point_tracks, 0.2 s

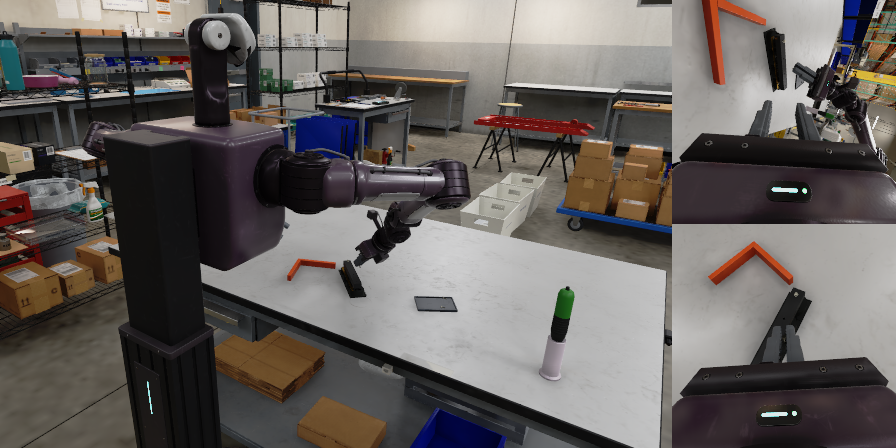R 73 117 1519, -47 50 73, 76 -19 62, 6. L -166 20 1504, 85 53 7, 52 -78 -36, 32. Base. Camera 719, 2 -94 -35
0: (379.2, 242.5, 1.431)
1: (355.4, 261.7, 1.510)
2: (361.5, 259.7, 1.527)
10: (247.6, 208.7, 1.496)
11: (285.1, 222.9, 1.495)
12: (277.1, 236.0, 1.513)
base: (0.000, 0.000, 0.000)

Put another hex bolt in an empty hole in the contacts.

0: (378.3, 243.2, 1.435)
1: (355.4, 262.2, 1.516)
2: (360.1, 260.6, 1.529)
10: (247.6, 208.7, 1.496)
11: (285.1, 222.9, 1.495)
12: (277.1, 235.9, 1.513)
